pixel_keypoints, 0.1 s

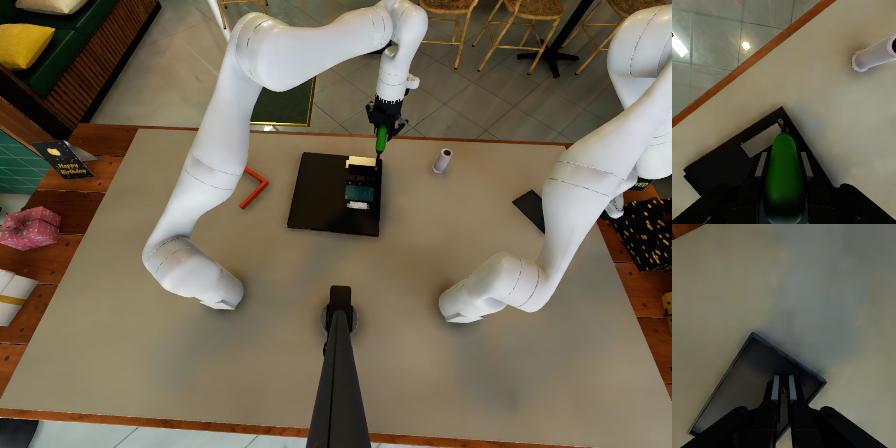R 698 -13 875, 1 45 89, -42 81 -41, 6. L 146 -284 838, 3 43 90, 78 56 -29, 32. Camera 805, 0 -45 -89

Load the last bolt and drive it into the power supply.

R744463500714486502714499498 L552312498552366501540357497
